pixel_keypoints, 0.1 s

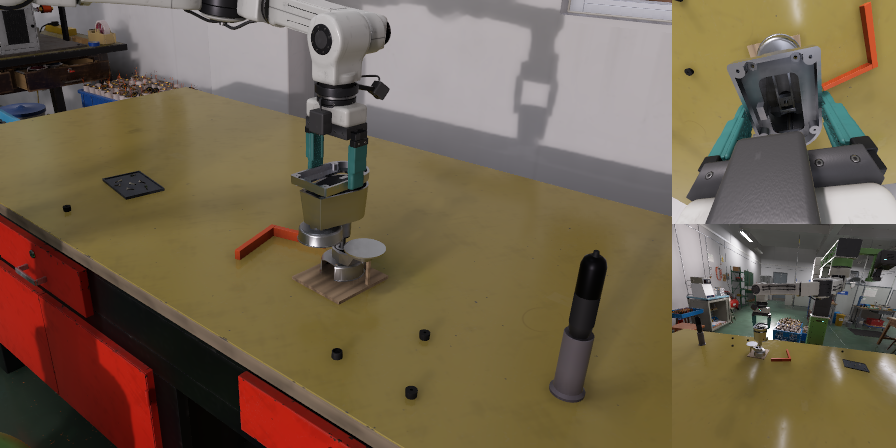R -2 -86 1081, -2 91 42, -71 -31 63, 85. Base. Camera 1346, 2 -90 -43

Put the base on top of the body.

R500323504521438505479415502
